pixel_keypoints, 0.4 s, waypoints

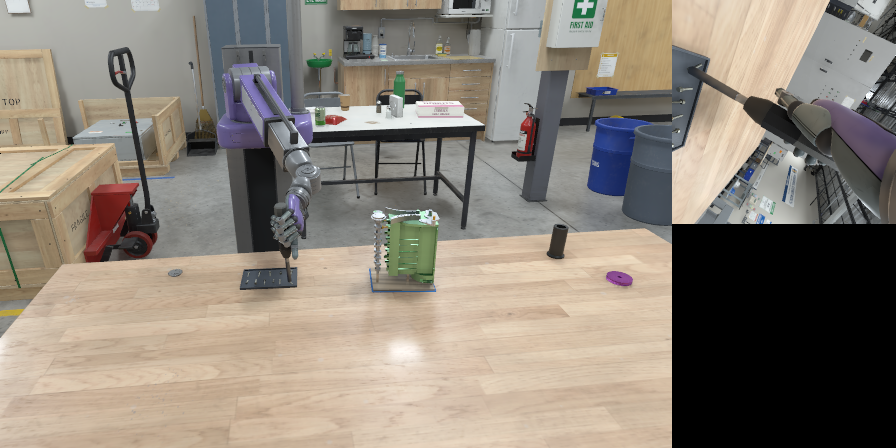R -169 40 1149, -80 51 -32, 56 41 -72, 0, tips 65 96 79, 22 48 91, 5 38 86, -11 35 81, -28 43 77. Base. Camera 659, -1 -91 -42

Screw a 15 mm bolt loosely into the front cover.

R468486501429523491433528492t499499501i500497496m500499495r500500497l500500500 B500500500
